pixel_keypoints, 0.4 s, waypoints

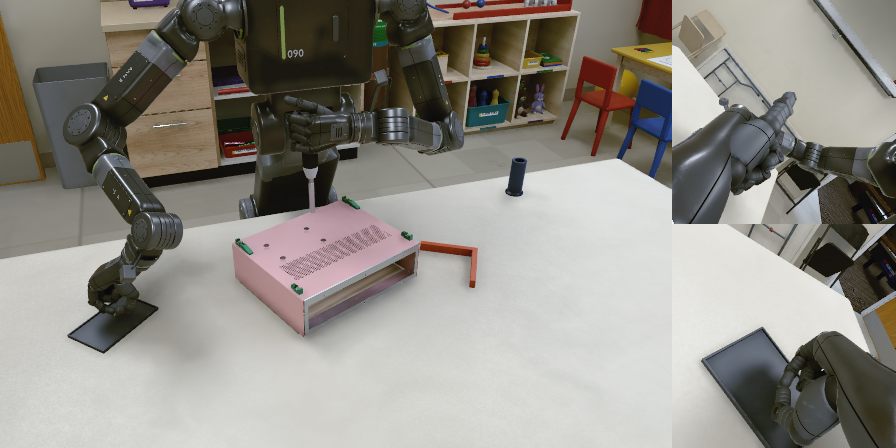R -437 179 1194, -3 85 52, -99 -8 7, 0, tips 18 38 106, 19 52 108, 6 43 70, -10 41 62, -22 40 57. L -107 -216 1200, -90 -25 36, 43 -41 80, 0, tips 65 -95 80, 22 -37 72, 5 -30 63, -11 -30 65, -29 -45 76. Base. Camera 792, 0 -85 -52

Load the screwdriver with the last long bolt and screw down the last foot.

R281547498296621499286623495t500500500i500499499m500500499r500500499l500500500 L531350433470341428466346426t499500500i500498497m500496496r500498497l500500498 B500500500
